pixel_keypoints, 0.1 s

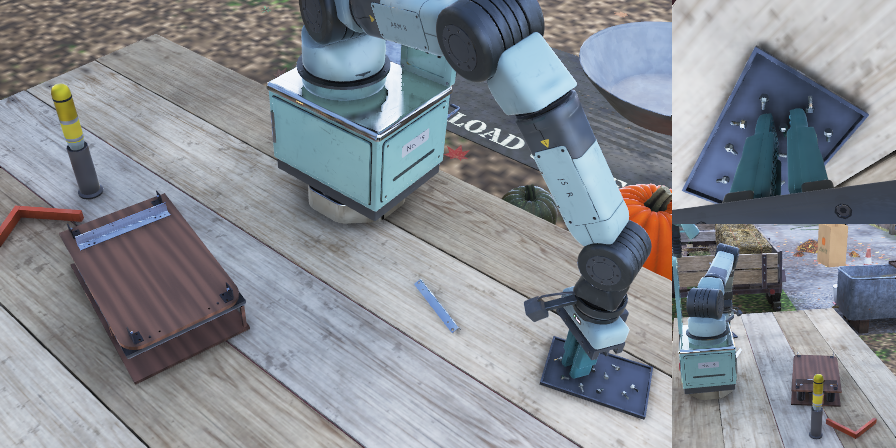R 358 207 1055, 1 75 66, -29 -63 72, 12. Camera 871, -1 -75 -66

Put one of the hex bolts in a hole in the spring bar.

R757626501742716505734700497
